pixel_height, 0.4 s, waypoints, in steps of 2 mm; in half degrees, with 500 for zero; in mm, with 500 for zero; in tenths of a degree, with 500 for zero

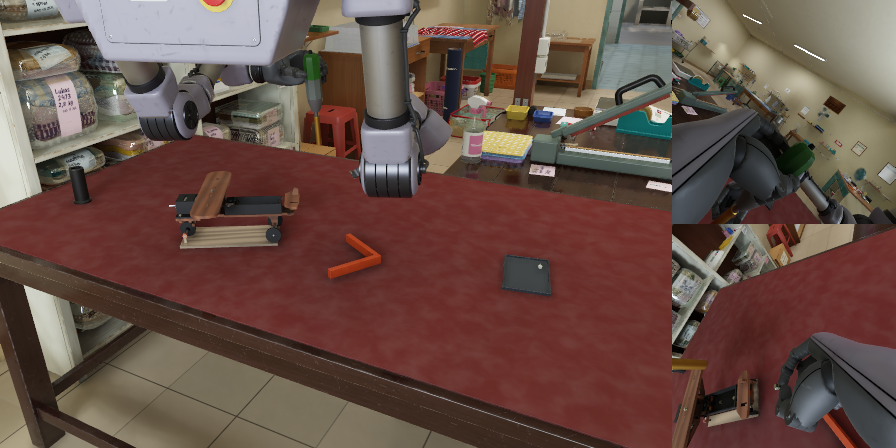R 33 471 1247, -90 43 -11, 15 54 83, 0, tips 15 40 108, 21 51 109, 5 44 68, -11 41 61, -27 39 55. L -55 231 1266, 53 12 -84, -84 19 -50, 27, tips 16 -25 124, 22 -67 126, 5 -67 125, -12 -66 122, -31 -61 109. Base. Camera 1391, 0 43 90, 100 1 0

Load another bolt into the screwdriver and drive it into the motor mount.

R324161473525460514501t501503499i500496498m500500501r500500500l500500500 L311070581500500500485t504467488i499520493m500510497r498503499l500501500
